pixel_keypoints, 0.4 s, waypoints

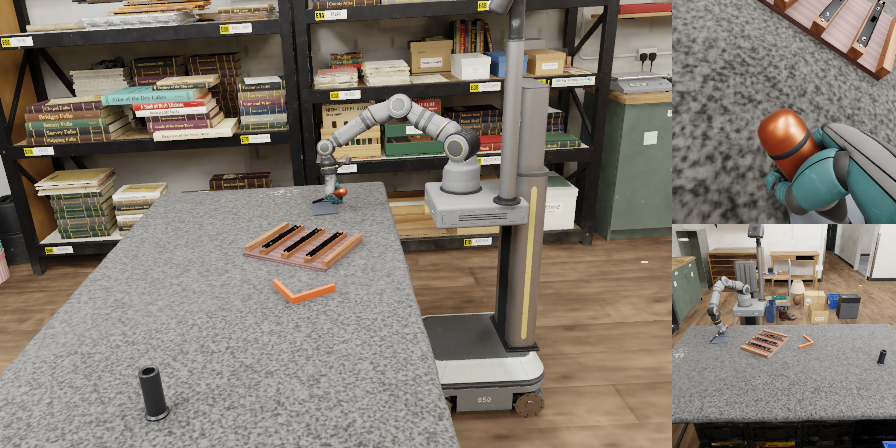R 18 -84 2184, 49 67 56, -44 75 -50, 0, tips 13 33 102, 17 38 104, 4 34 101. Base. Camera 743, -6 -93 -36

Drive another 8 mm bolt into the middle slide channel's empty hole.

R489430503505464499502469499t506519492i498480488m500498499 B500500500
